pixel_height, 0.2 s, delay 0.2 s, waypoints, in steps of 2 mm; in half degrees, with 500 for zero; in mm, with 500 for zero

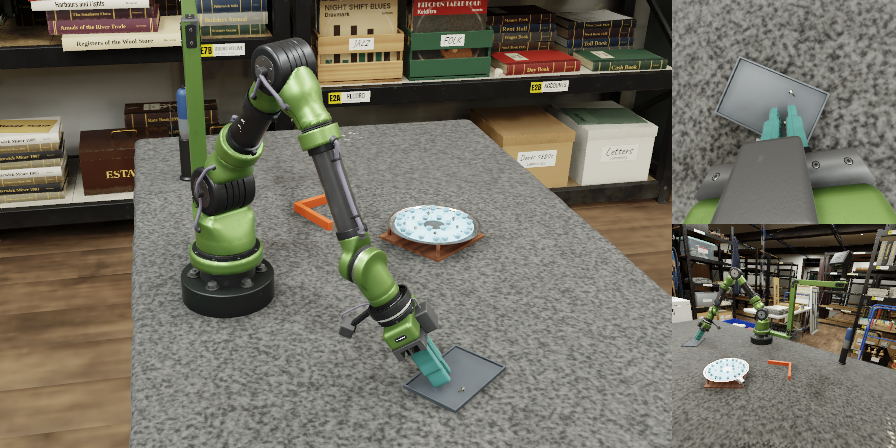R 166 752 1053, 55 83 -7, -12 0 -99, 12. Camera 1534, 0 43 90, 100 -1 0

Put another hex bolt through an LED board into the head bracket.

R438372391500500500494
